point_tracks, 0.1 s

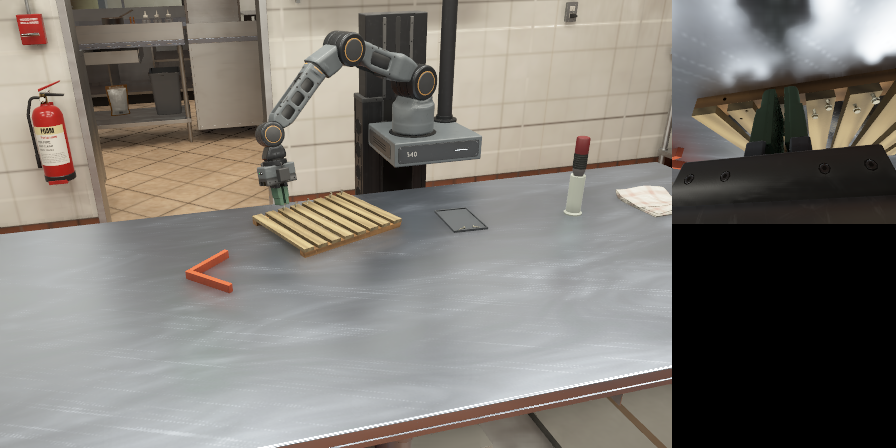R -155 -67 1673, 16 97 19, 82 -23 53, 6. Base. Camera 638, -2 -92 -40
0: (273.1, 157.7, 1.651)
1: (276.6, 200.4, 1.667)
2: (284.5, 198.5, 1.680)
base: (0.000, 0.000, 0.000)

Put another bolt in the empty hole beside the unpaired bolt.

0: (270.9, 158.3, 1.662)
1: (277.0, 200.5, 1.670)
2: (283.1, 199.0, 1.681)
base: (0.000, 0.000, 0.001)
